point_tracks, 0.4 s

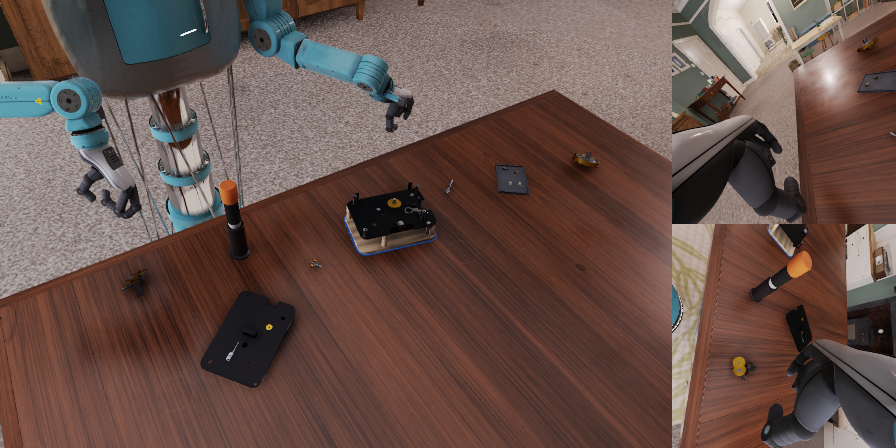R -456 -27 1036, -47 77 44, 86 50 3, 30, tips 16 16 107, 16 78 108, 6 44 74. L 171 -263 1404, 10 73 68, -57 60 -56, 25, tips 16 -19 106, 16 -74 108, 6 -44 74. Base. Camera 1698, 0 -70 -72
0: (120.8, 159.1, 0.984)
1: (92.1, 202.9, 1.035)
2: (114.4, 215.7, 1.037)
3: (0.016, 0.016, 0.107)
4: (0.016, 0.078, 0.108)
5: (0.006, 0.044, 0.074)
10: (398.5, 83.4, 1.322)
11: (394.9, 128.5, 1.391)
12: (403.4, 120.1, 1.417)
13: (0.016, -0.019, 0.106)
14: (0.016, -0.074, 0.108)
15: (0.006, -0.044, 0.074)
base: (0.000, 0.000, 0.000)

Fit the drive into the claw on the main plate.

0: (113.7, 157.2, 0.980)
1: (91.2, 204.7, 1.036)
2: (117.1, 212.3, 1.046)
3: (0.015, 0.016, 0.107)
10: (398.5, 83.4, 1.323)
11: (394.9, 128.5, 1.391)
12: (403.4, 120.1, 1.417)
13: (0.016, -0.018, 0.107)
14: (0.016, -0.075, 0.108)
